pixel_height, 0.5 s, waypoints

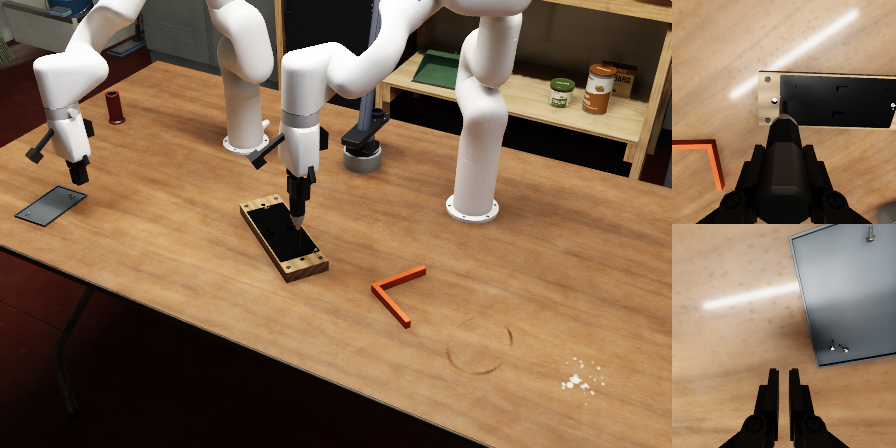R -613 955 1534, 6 99 -10, -74 11 66, 8. L -78 843 1305, -5 100 -2, -47 0 88, 30. Camera 1049, 0 58 81, 100 0 0

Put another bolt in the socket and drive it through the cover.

R064187044505477511501 L297184207500500500470
